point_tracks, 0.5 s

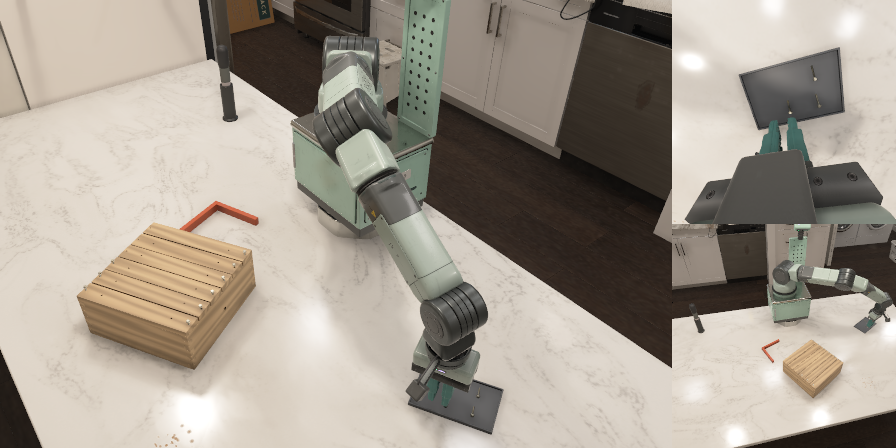R 176 285 1027, 4 71 71, 89 30 -34, 13. Camera 913, 0 -78 -62
0: (445.9, 352.4, 0.942)
1: (430.2, 388.1, 1.033)
2: (448.7, 395.8, 1.022)

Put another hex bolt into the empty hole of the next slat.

0: (451.7, 360.8, 0.961)
1: (436.5, 396.0, 1.050)
2: (455.1, 402.7, 1.039)
